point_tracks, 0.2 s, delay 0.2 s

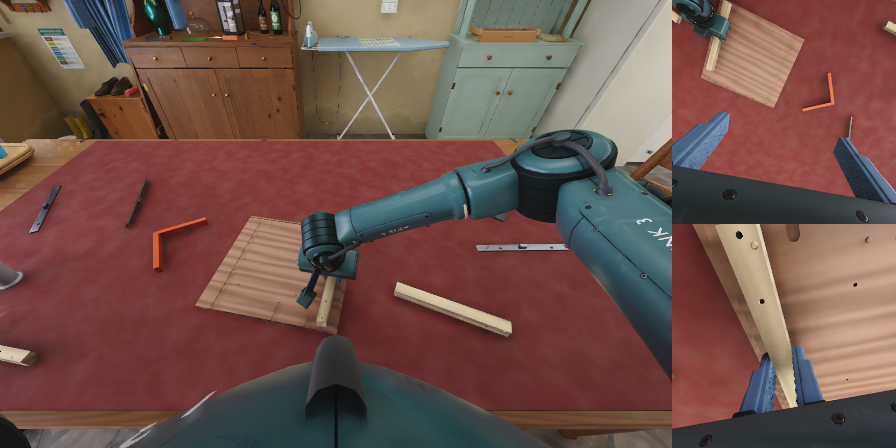R -8 115 583, 7 46 89, -98 -13 14, 18. L -258 -260 324, 0 71 71, -100 0 0, 110. Base. Head 0 45. Camera 525, 0 -71 -71
0: (326.5, 255.6, 0.477)
1: (339.9, 275.6, 0.581)
2: (323.3, 272.9, 0.586)
10: (56.2, -150.7, 0.239)
11: (76.3, 14.8, 0.324)
12: (180.8, 15.4, 0.324)
base: (0.000, 0.000, 0.000)
head: (0.000, 0.784)

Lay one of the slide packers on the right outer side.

0: (326.6, 258.8, 0.483)
1: (335.9, 277.4, 0.588)
2: (327.3, 275.9, 0.591)
head: (0.003, 0.784)
